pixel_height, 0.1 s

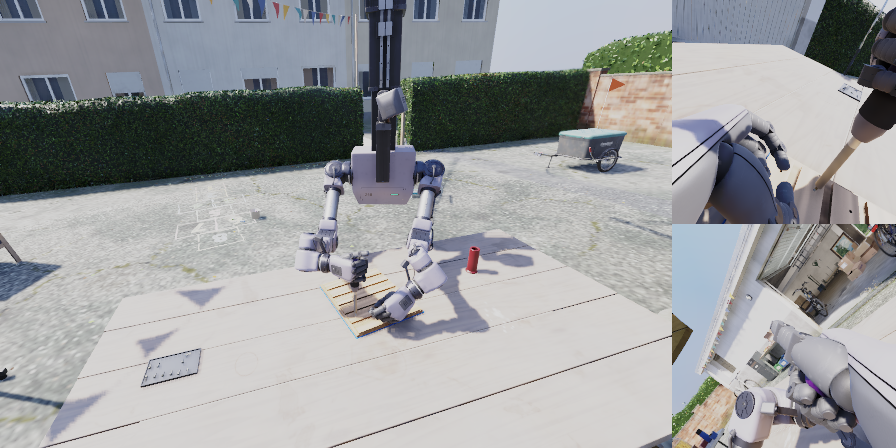R 94 508 848, 95 -2 32, 32 -4 -95, 0, tips 65 96 80, 21 36 67, 5 32 62, -11 31 61, -28 43 72. L 90 675 802, -69 60 41, 46 -7 89, 3, tips 15 -33 108, 22 -59 109, 5 -43 74, -11 -40 66, -27 -37 60. Base. Camera 734, -2 41 91, 100 5 0

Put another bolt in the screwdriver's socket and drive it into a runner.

R371259222500500501500t500500500i500502496m500504495r500502497l500501499 L372308059500500500499t500500500i500501500m500500499r500500500l500500500 B500500500
